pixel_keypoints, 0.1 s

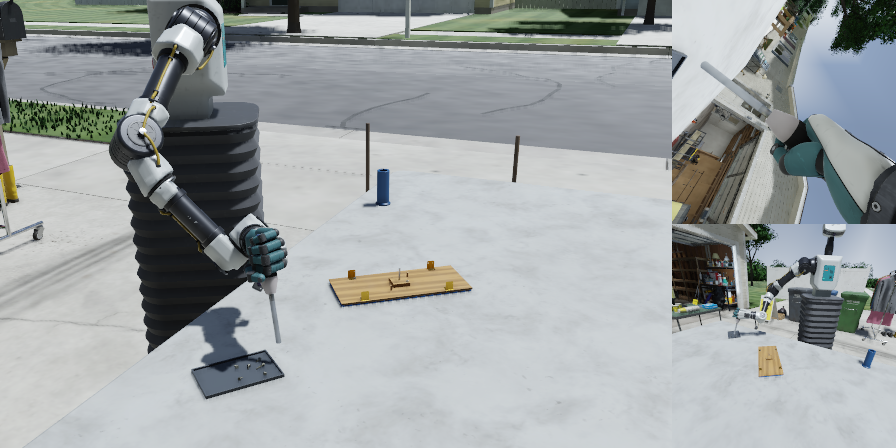R -158 81 1186, -40 22 -89, 91 1 -41, 0, tips 35 63 103, 20 37 69, 5 35 69, -9 32 64, -22 31 61. Base. Camera 692, -1 -94 -35

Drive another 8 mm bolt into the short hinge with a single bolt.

R434550487389574493398577491t499501499i501509487m500510492r499512491l501508487 B500500500
